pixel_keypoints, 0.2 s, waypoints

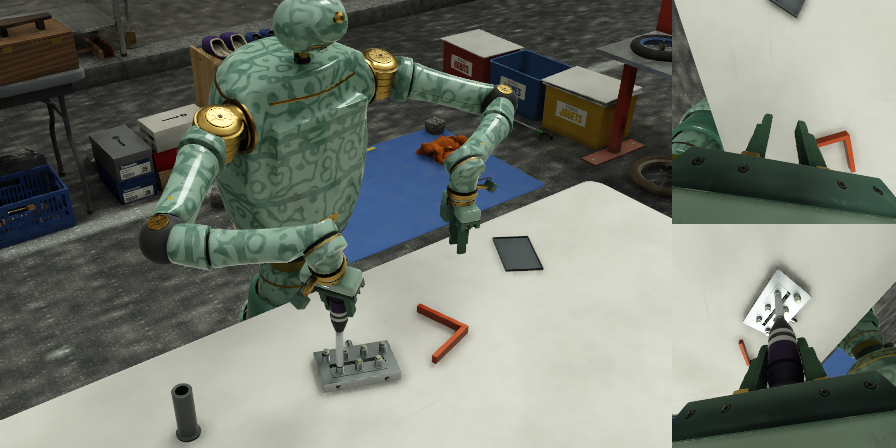R 8 162 1498, 17 62 77, -90 -23 38, 37. L 286 47 1799, 1 84 54, 30 51 -81, 32. Base. Camera 1132, -1 -84 -54

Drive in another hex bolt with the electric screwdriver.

R493573502514629503492620501 L623463500 B500500500
